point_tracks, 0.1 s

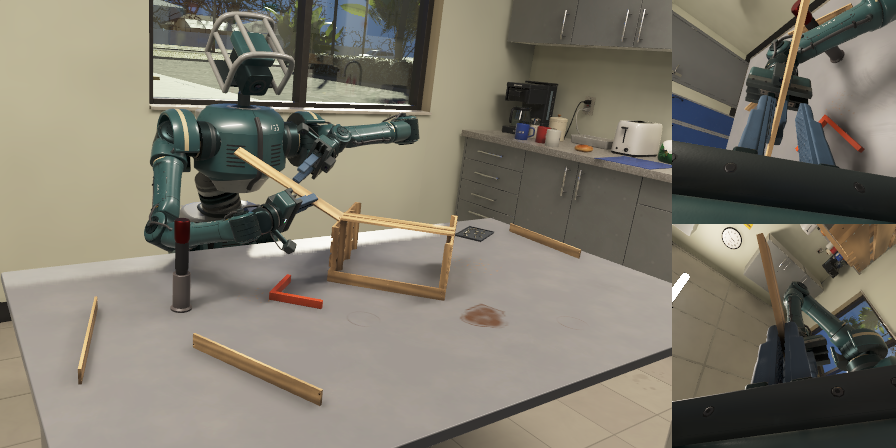R -62 -59 1483, 68 -32 66, -37 62 69, 4. L -91 -128 1530, -46 53 -72, -37 62 69, 26. Base. Camera 589, 8 -96 -28
0: (273.8, 214.3, 1.404)
1: (311.8, 196.1, 1.474)
2: (308.4, 202.5, 1.491)
10: (321.5, 152.1, 1.616)
11: (296.4, 178.9, 1.546)
12: (302.3, 166.8, 1.514)
base: (0.000, 0.000, 0.000)

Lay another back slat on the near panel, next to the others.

0: (273.8, 214.2, 1.404)
1: (311.6, 196.5, 1.476)
2: (308.7, 201.8, 1.490)
10: (321.3, 152.5, 1.615)
11: (296.2, 179.4, 1.545)
12: (302.1, 167.2, 1.513)
